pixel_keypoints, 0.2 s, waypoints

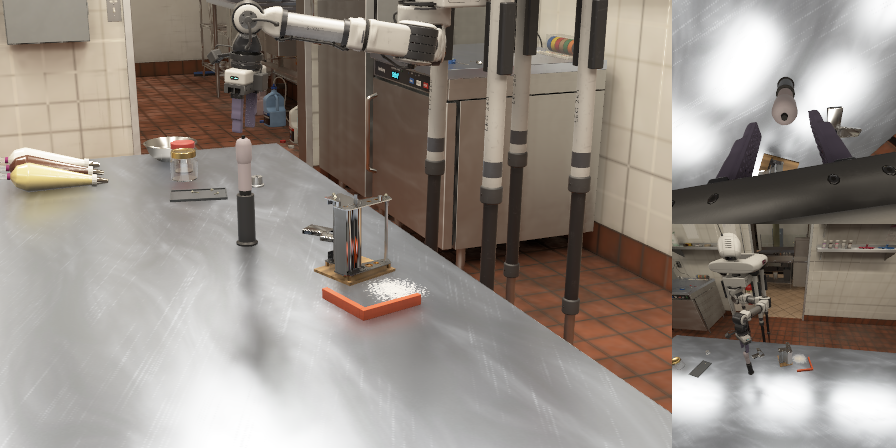R -196 -213 1941, -7 94 32, 33 -29 90, 54. Base. Camera 648, -1 -95 -30

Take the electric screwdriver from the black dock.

R410266500399356499416345502 B500500500
